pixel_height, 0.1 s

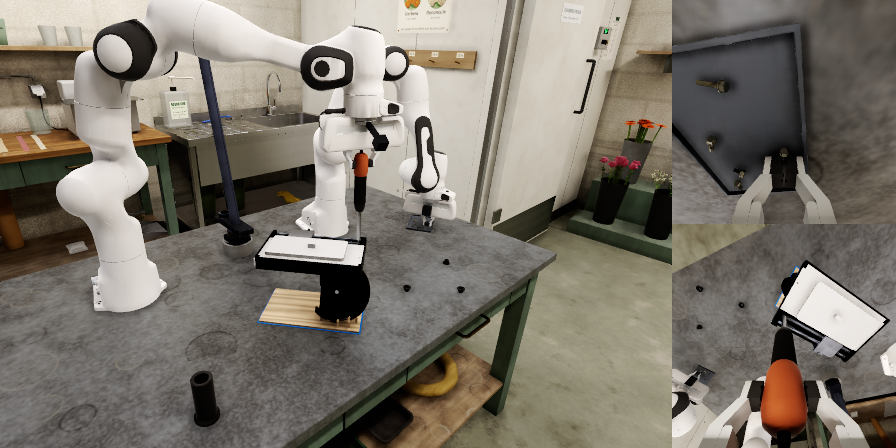R 63 248 915, 1 100 0, -93 1 -36, 34. L 375 633 1450, -3 100 -6, 89 0 -45, 2. Camera 649, 1 41 91, 100 -2 0

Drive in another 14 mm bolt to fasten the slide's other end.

R360163398500500500490 L427222017500500500498
